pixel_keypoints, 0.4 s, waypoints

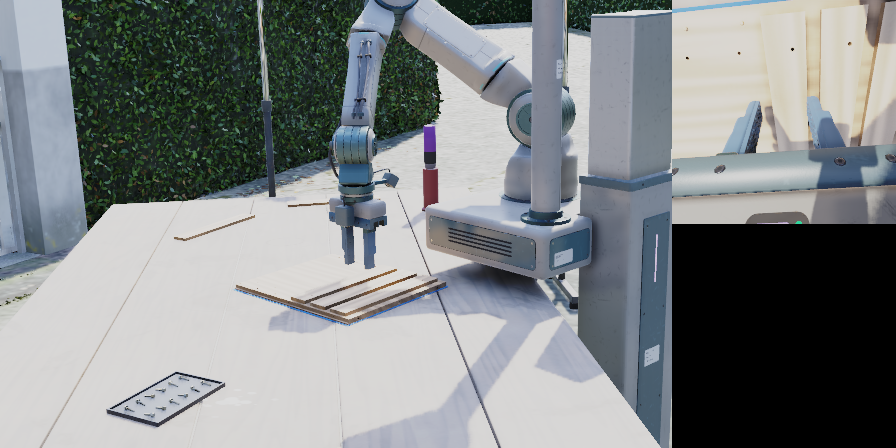R 45 70 1824, 4 97 25, 70 15 -70, 43. Base. Camera 574, -4 -97 -25

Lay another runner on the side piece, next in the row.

R520427539510509542535520535 B500500499
